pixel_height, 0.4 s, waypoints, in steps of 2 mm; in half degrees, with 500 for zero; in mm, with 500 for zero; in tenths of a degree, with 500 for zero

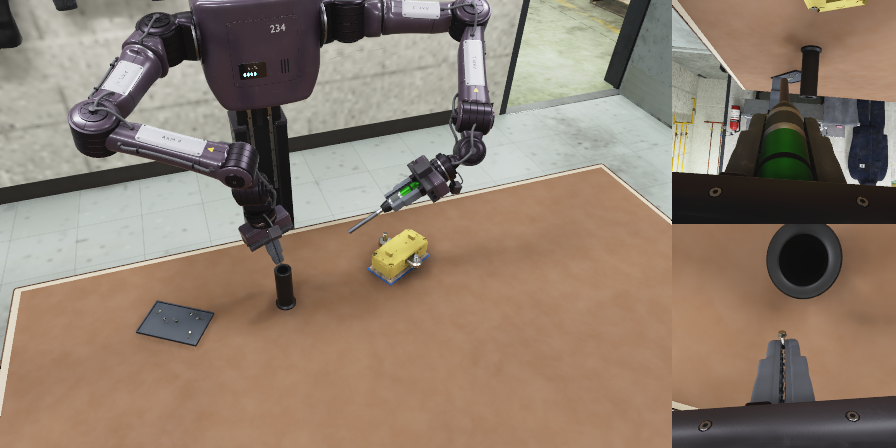R -146 892 922, 18 98 3, -82 17 -54, 2. L 129 788 1003, -83 48 -28, 31 0 -95, 29. Base. Camera 1736, -1 65 76, 100 1 0

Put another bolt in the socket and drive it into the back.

R297251424488430493498 L390202470499500505471 B500500500
